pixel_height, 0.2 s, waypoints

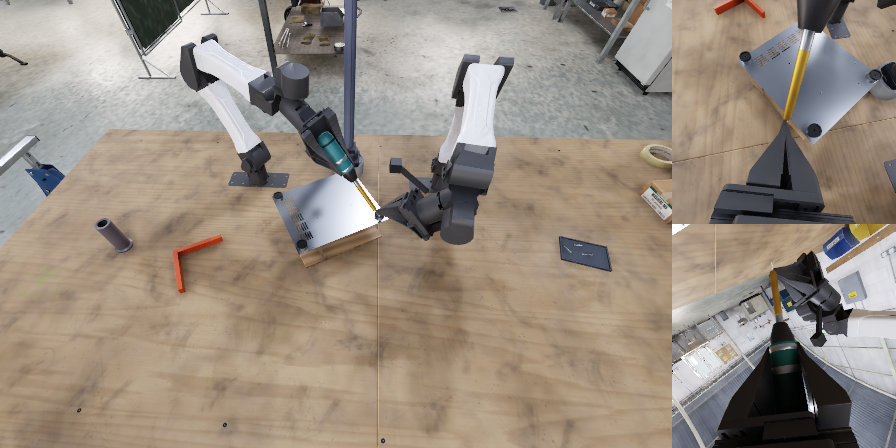R 2 457 525, 60 17 -78, 78 -32 53, 33. L 84 548 473, -67 71 20, 41 13 90, 0. Camera 719, -3 78 62, 100 4 0

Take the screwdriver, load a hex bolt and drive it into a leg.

R344167259504505500490 L380210170500500499500
